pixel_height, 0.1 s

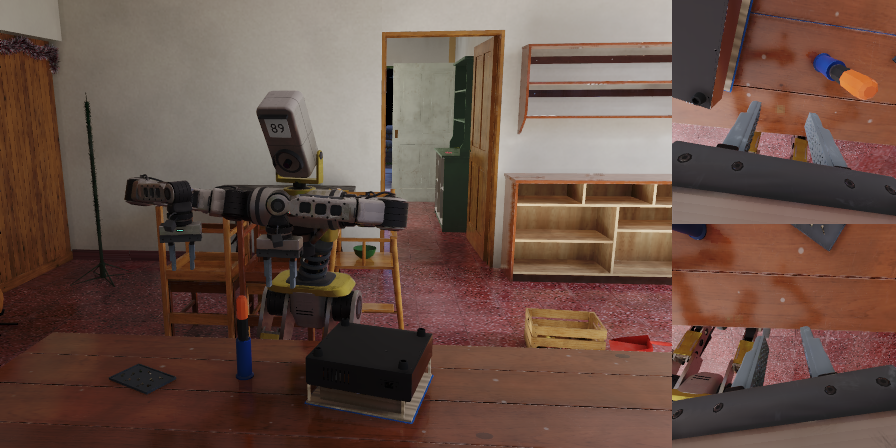R -433 444 1541, 0 100 0, -99 0 -17, 38. L -145 452 1405, 0 100 0, -98 0 19, 52. Base. Camera 702, 0 21 98, 100 1 0

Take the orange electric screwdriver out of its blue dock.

R182265257 L260280257499495501500 B500500500
